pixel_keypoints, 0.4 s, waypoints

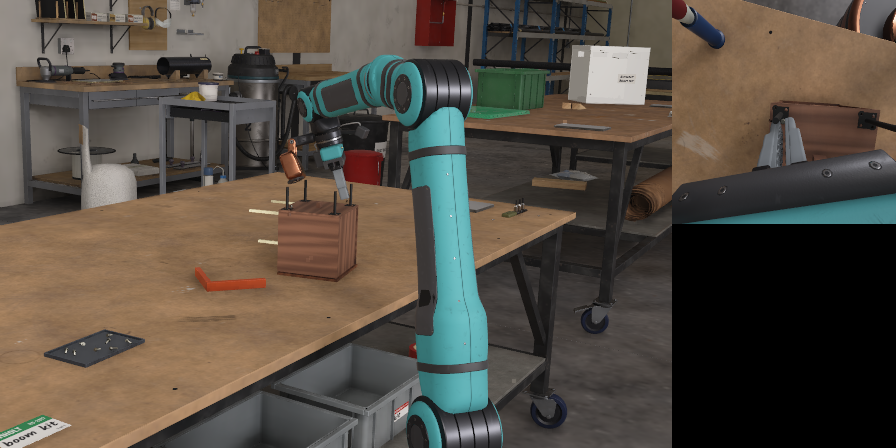R 19 -73 2104, 26 94 19, -5 21 -98, 6. Base. Camera 555, 3 -98 -21

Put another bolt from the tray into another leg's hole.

R493383500506455498507457501 B500500500
